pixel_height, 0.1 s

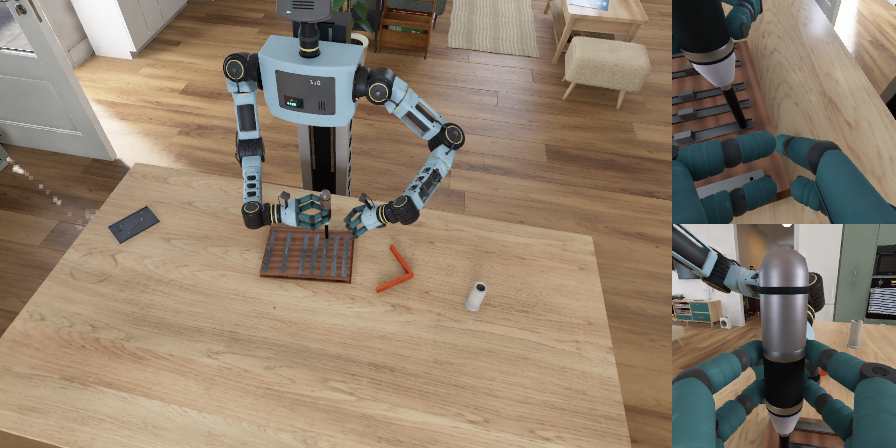R -42 1006 883, 100 -2 6, 6 -1 -100, 25, tips 19 -21 131, 19 21 130, -19 21 130, -19 -21 130. L 33 1086 911, -76 57 31, 37 0 93, 0, tips 2 -1 132, 19 -13 105, -19 -13 106, -19 13 106. Base. Camera 1166, 0 77 64, 100 1 0

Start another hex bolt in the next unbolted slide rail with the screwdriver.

R323209161499500500485t500519494i501468484m501468484r501531485 L347220079t500500499i500500500m500500500r500500500 B500500500
